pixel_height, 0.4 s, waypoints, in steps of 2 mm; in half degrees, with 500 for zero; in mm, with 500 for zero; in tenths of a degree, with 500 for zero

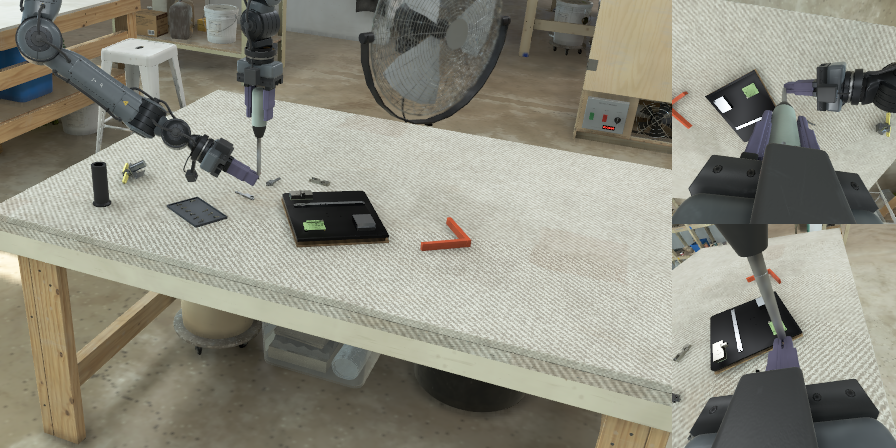R -161 747 1707, 89 46 -9, -10 0 -100, 2. L -145 582 1709, 1 100 0, -91 1 42, 35. Base. Camera 1663, 3 45 89, 100 -6 0

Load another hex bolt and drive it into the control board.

R252177458500500500515 L259112541501500501466
